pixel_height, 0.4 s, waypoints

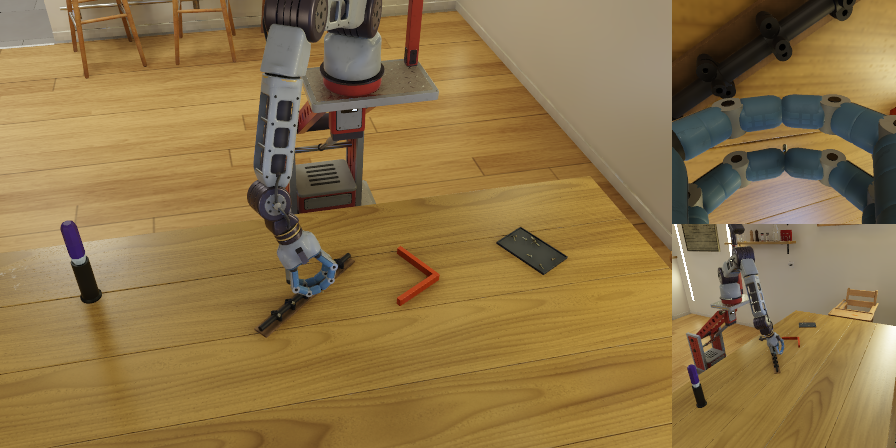R -29 1076 1057, 41 90 -11, 85 -34 39, 0, tips 18 -6 130, 18 5 130, -18 7 130, -18 -7 130. Base. Camera 1125, 0 64 76, 100 -1 0

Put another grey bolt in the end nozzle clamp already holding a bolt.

R283295045483466522501t500510493i500484488m500483488r500517488 B500500500
